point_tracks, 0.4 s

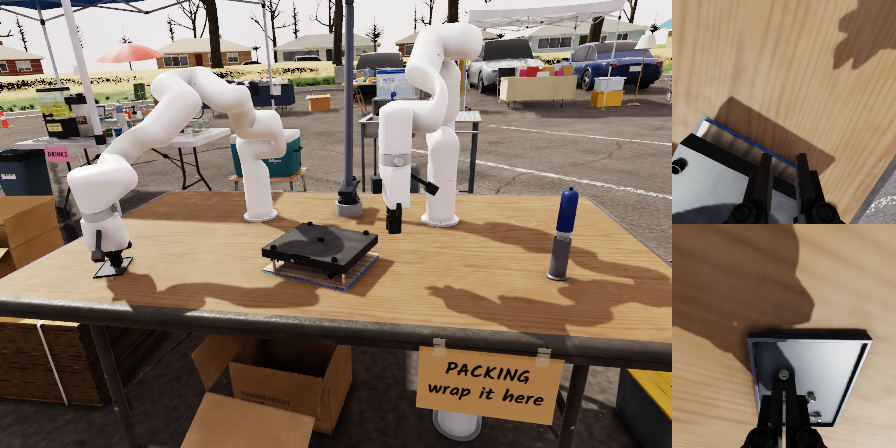R -632 101 1178, 0 83 56, -98 12 -17, 2. L 144 -4 1023, 4 93 37, 8 37 -93, 18. Camera 524, -5 -93 -36
0: (101.7, 223.5, 1.111)
1: (119.1, 257.5, 1.180)
2: (110.9, 258.5, 1.177)
10: (393.5, 174.4, 0.979)
11: (394.4, 224.0, 1.006)
12: (391.1, 218.5, 1.041)

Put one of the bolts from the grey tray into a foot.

0: (109.1, 205.9, 1.098)
1: (129.0, 241.6, 1.165)
2: (121.5, 243.3, 1.161)
10: (377.8, 166.8, 0.990)
11: (379.0, 215.5, 1.021)
12: (372.1, 211.0, 1.050)
